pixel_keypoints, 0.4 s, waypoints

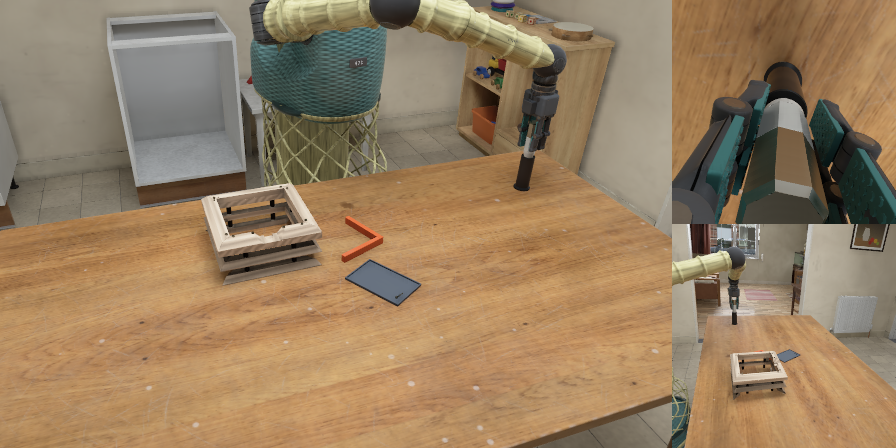R 561 -236 1619, -1 85 53, 48 47 -74, 31. Base. Camera 816, 1 -84 -54

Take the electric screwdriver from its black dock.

R704304492689361491700369495 B500500500
